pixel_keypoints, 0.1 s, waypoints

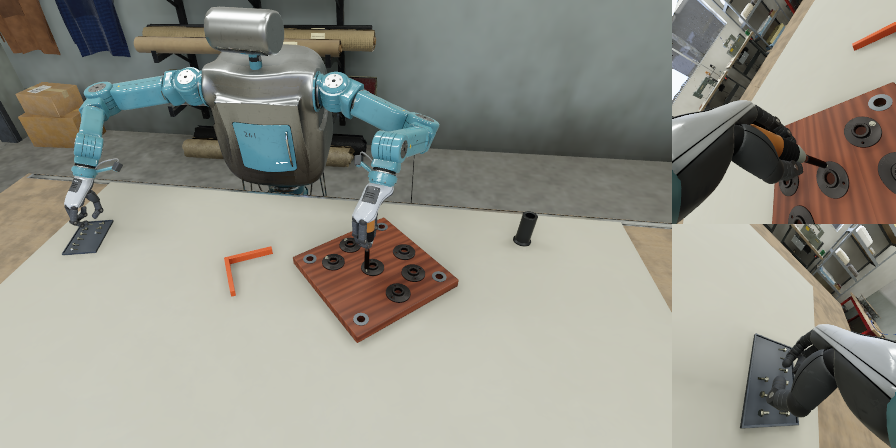R -728 -6 1226, 4 78 62, -38 59 -71, 9, tips 18 30 107, 18 63 108, 7 44 74. L 75 37 981, 10 80 59, 50 -55 66, 21, tips 15 -22 125, 25 -59 126, 6 -57 126. Base. Camera 1550, -3 -78 -63

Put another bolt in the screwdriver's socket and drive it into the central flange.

R239446500261490503251501497t500500500i500499500m500500500 L527462506532520500527529511t502486498i497510496m500503499 B500500500
